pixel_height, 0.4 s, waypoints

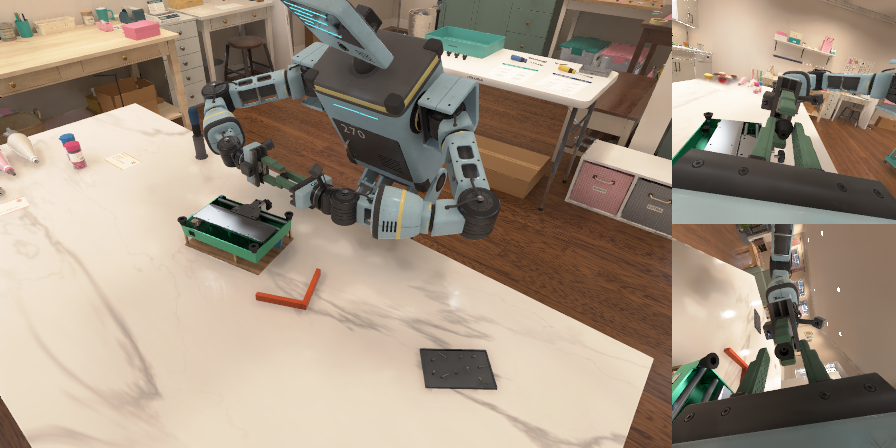R -146 621 1031, 75 1 -66, 1 -100 0, 42. L -132 619 1020, -76 1 65, 65 0 76, 24. Base. Camera 827, 0 60 80, 100 -1 0

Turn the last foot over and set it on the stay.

R279176206500500499460 L284177208500500500476 B500500500
